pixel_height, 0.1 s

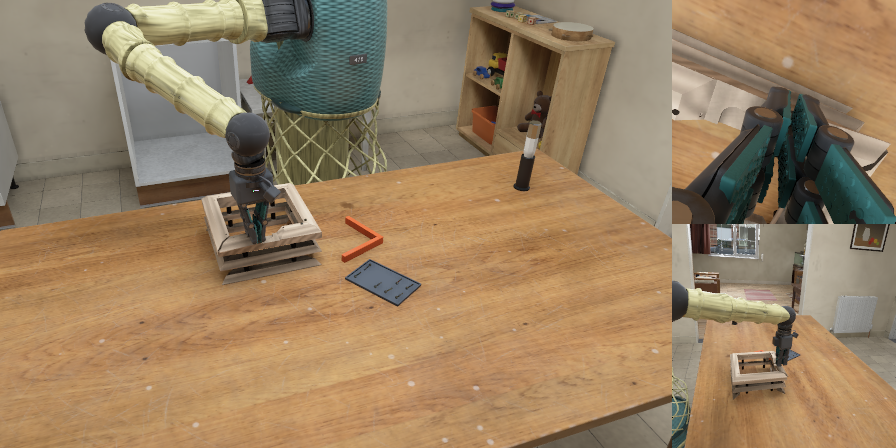R -169 690 1045, 0 100 1, -89 0 -45, 5. Base. Camera 816, 1 54 84, 100 -1 0

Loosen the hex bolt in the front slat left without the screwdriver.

R253230126498516499495 B500500500
